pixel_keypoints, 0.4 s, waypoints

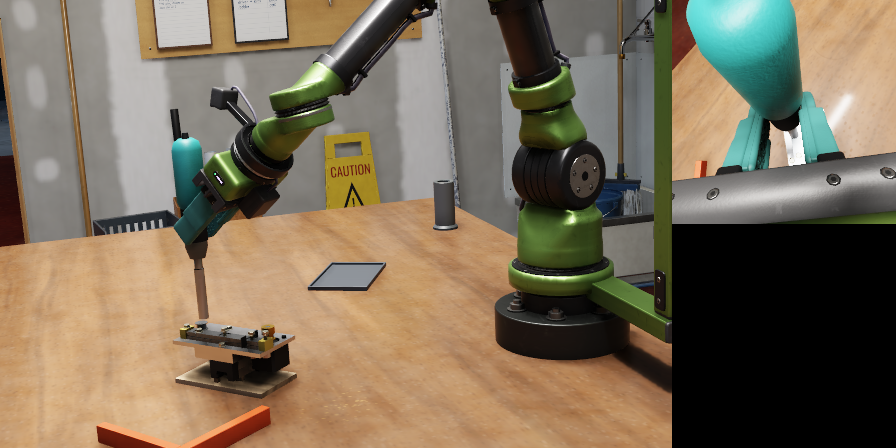R -163 2 1236, -58 58 57, 56 -22 80, 30. Camera 455, -7 -97 -22

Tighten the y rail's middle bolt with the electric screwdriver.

R436415486375511497387506478
